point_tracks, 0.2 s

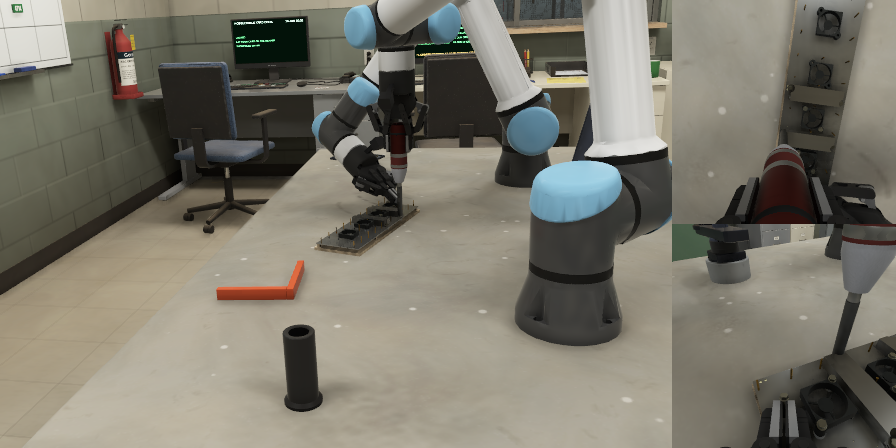R 133 -67 1573, 57 65 -50, -78 23 -59, 2. L 134 -179 1432, 5 95 32, -93 -6 35, 36. Camera 463, -5 -95 -31
0: (361.3, 163.4, 1.632)
1: (394.8, 193.5, 1.579)
2: (388.0, 195.4, 1.566)
10: (396.0, 82.9, 1.394)
11: (384.9, 139.4, 1.442)
12: (410.1, 140.0, 1.422)

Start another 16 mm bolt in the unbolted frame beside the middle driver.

0: (361.6, 164.1, 1.632)
1: (395.1, 194.3, 1.579)
2: (388.5, 196.2, 1.567)
10: (396.5, 83.4, 1.394)
11: (387.4, 140.0, 1.439)
12: (408.5, 140.4, 1.423)
